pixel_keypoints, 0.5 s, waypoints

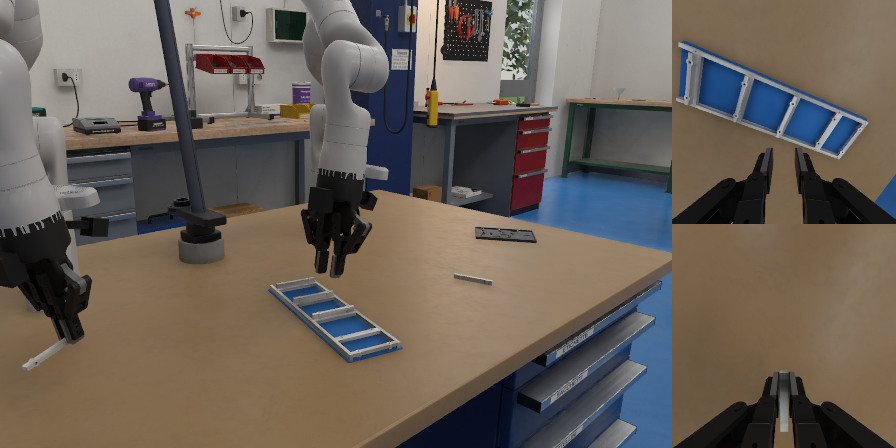R -343 126 712, 14 91 38, 87 7 -48, 9. L -10 59 914, -13 98 15, 78 19 -60, 24. Camera 408, 1 -96 -26

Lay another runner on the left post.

R273472562312580571325573588 L507409500498522491473511468
